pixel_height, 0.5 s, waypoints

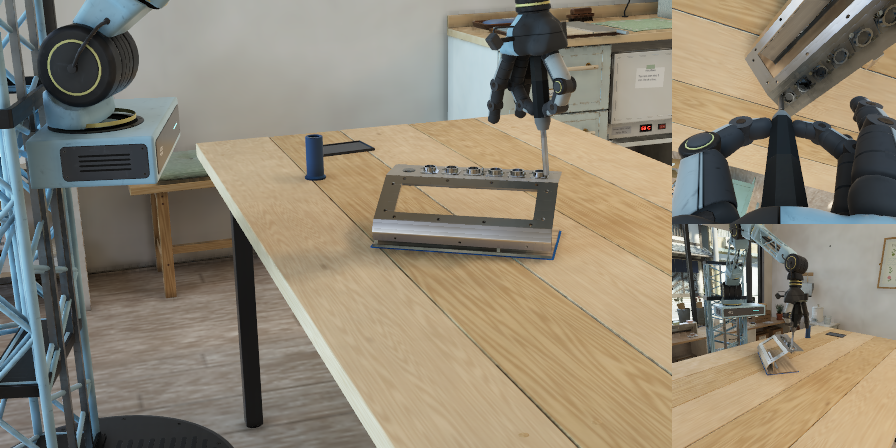R 346 357 1710, 8 99 -7, -46 10 88, 21, tips 0 -26 158, 30 95 177, 0 19 160, -30 95 176. Camera 579, -1 31 95, 100 3 0

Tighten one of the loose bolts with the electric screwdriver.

R539115222519499496486t500512494i500500500m500481490r500500500
